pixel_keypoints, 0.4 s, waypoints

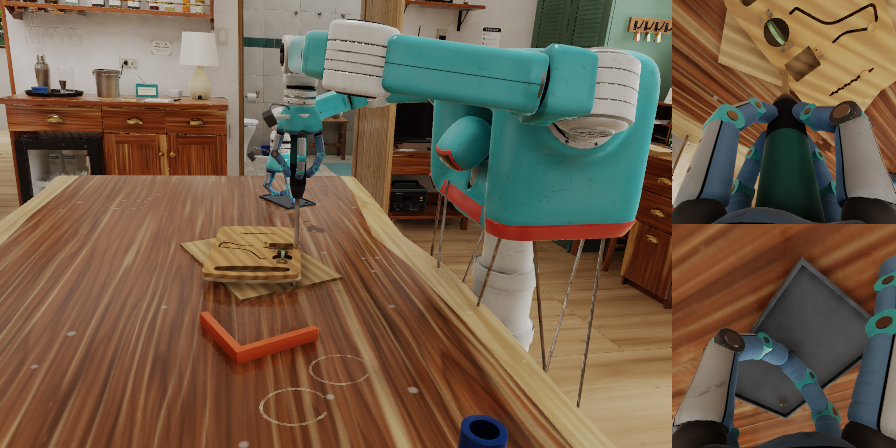R -161 -80 1523, -6 96 29, 86 -10 50, 0, tips 0 -5 111, 87 0 116, 0 6 111, -89 0 115. L -73 -102 1027, -5 95 30, -98 1 -20, 24, tips 0 19 122, 16 0 123, 0 -19 123, -22 0 123. Base. Camera 1166, 5 -95 -30

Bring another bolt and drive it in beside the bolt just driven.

R444392497440454498447453498t500502498i502500499m500497498r498500497 L463325500454419501469419498t498472481i466501472m493538472r540501470 B500500500
